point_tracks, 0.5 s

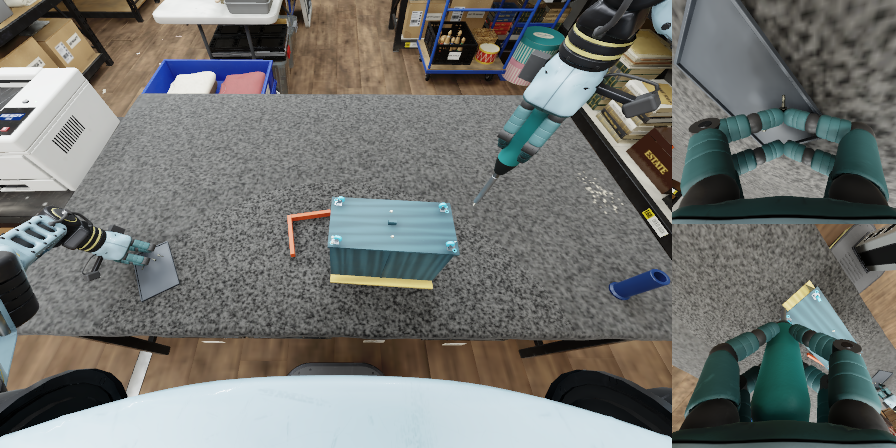R 288 -124 427, 0 51 86, -71 61 -36, 8, tips 21 -12 129, 19 13 129, -19 7 128, -19 -9 128. L -523 96 754, 34 41 85, -93 1 37, 0, tips 19 6 110, 19 -7 110, -19 -7 109, -19 7 109. Base. Head 0 58. Camera 1455, 0 -53 -85
0: (574.2, 68.8, 0.324)
1: (520.5, 140.4, 0.432)
2: (512.2, 149.3, 0.422)
3: (0.021, -0.012, 0.129)
4: (0.019, 0.013, 0.129)
5: (-0.019, 0.007, 0.128)
6: (-0.019, -0.009, 0.128)
10: (102.7, 242.3, 0.652)
11: (146.3, 256.9, 0.757)
12: (151.1, 257.2, 0.750)
13: (0.019, 0.006, 0.110)
14: (0.019, -0.007, 0.110)
15: (-0.019, -0.007, 0.109)
16: (-0.019, 0.007, 0.109)
base: (0.000, 0.000, 0.000)
head: (0.001, 1.013)

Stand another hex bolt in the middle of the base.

0: (574.8, 67.9, 0.323)
1: (519.6, 141.1, 0.429)
2: (513.8, 147.4, 0.422)
3: (0.019, 0.010, 0.117)
4: (0.019, -0.021, 0.107)
5: (-0.019, -0.021, 0.107)
6: (-0.019, 0.021, 0.108)
10: (102.7, 242.3, 0.652)
11: (145.4, 256.9, 0.759)
12: (152.0, 257.2, 0.749)
13: (0.019, 0.012, 0.110)
14: (0.019, -0.013, 0.109)
15: (-0.019, -0.012, 0.109)
16: (-0.019, 0.012, 0.109)
